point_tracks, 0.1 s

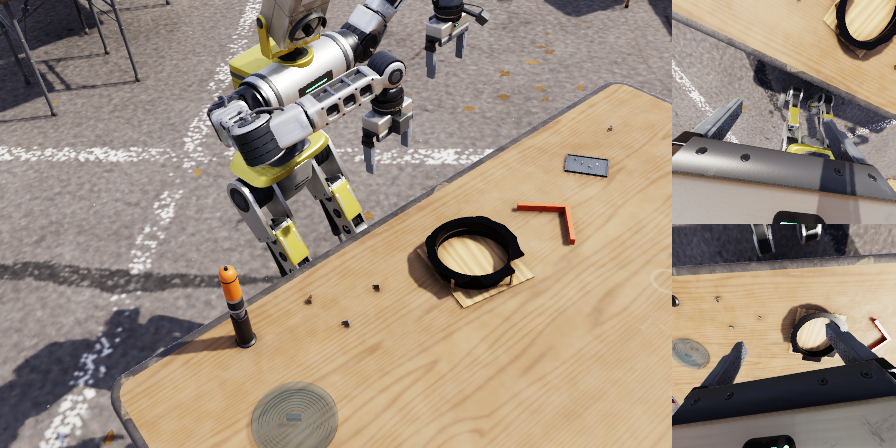R 115 -153 1421, 8 72 68, 67 -55 50, 110. L 270 -397 1594, 7 73 68, -67 54 -51, 110. Base. Camera 1188, -8 -73 -68
0: (386.3, 106.8, 1.338)
1: (368.5, 168.0, 1.388)
2: (405.8, 138.9, 1.453)
10: (447.1, 15.8, 1.512)
11: (428.9, 73.1, 1.561)
12: (459.9, 51.2, 1.627)
base: (0.000, 0.000, 0.000)

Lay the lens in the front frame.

0: (385.5, 108.7, 1.337)
1: (373.1, 165.0, 1.397)
2: (400.1, 145.3, 1.441)
10: (447.0, 15.9, 1.512)
11: (428.9, 73.1, 1.561)
12: (459.9, 51.3, 1.627)
